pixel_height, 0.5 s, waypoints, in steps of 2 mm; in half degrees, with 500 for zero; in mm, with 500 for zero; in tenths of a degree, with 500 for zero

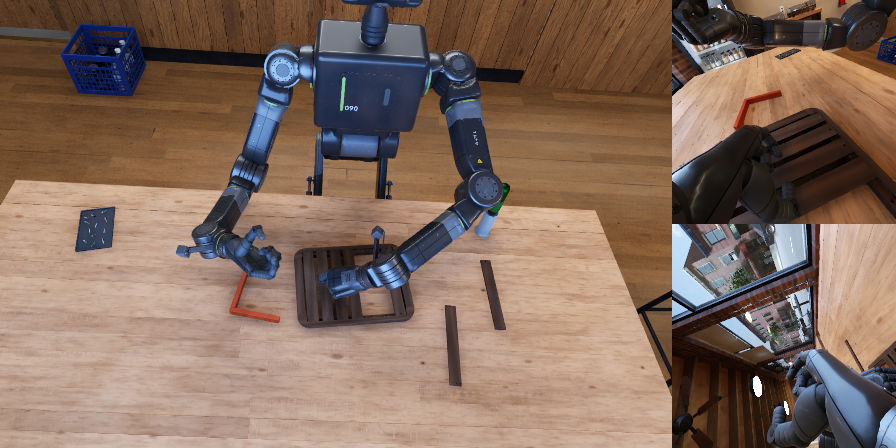R -93 822 565, 64 -77 0, 48 39 -79, 25, tips 17 19 106, 17 74 108, 6 44 74, -10 40 66, -21 39 60. L 68 1092 639, -4 94 34, 100 0 10, 22, tips 17 -21 107, 17 -72 107, 7 -44 68, -10 -41 60, -21 -40 55. Base. Camera 1881, 4 79 61, 100 -6 0

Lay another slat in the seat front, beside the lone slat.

R270245529500500500499t500500500i500500500m500500499r500500500l500500499 L337253428500500500499t500500500i500500500m500500506r500501505l500501505 B500500500
